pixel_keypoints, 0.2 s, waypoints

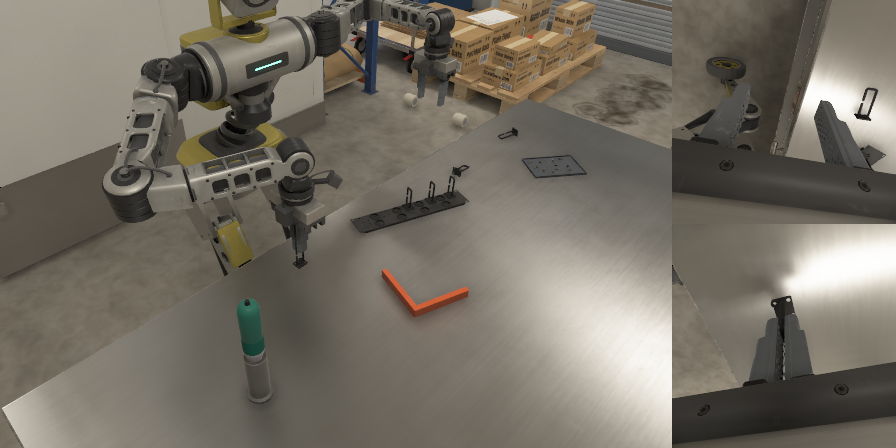R -75 42 1134, 0 78 62, 69 45 -56, 4. L 267 -356 1545, 0 79 62, 69 45 -57, 60. Base. Camera 1590, 0 -78 -62

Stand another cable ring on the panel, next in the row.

R464455507464522505469528507 L599253498606323497582307500 B500500500
